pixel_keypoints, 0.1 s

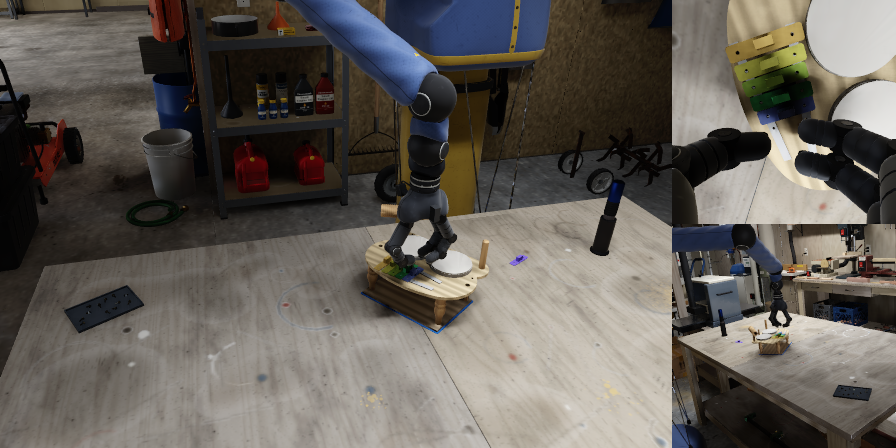R 177 80 1180, 0 87 50, 89 -23 39, 20, tips 0 -22 159, 15 21 160, -15 20 160. Base. Camera 793, 0 -87 -50

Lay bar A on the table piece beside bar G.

R590461491576539490594531493t500499500i500500500m500501500 B500500500
